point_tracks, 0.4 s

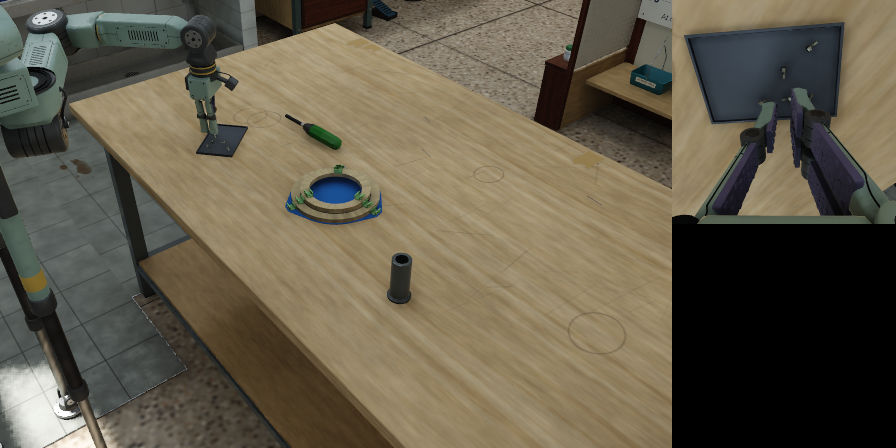R -323 -256 1723, 0 78 62, -25 60 -76, 12. Base. Camera 927, 0 -78 -62
0: (204.1, 81.3, 1.649)
1: (212.3, 120.7, 1.735)
2: (207.4, 126.8, 1.711)
base: (0.000, 0.000, 0.000)

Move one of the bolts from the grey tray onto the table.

0: (203.9, 83.6, 1.652)
1: (212.0, 122.8, 1.739)
2: (207.1, 129.0, 1.715)
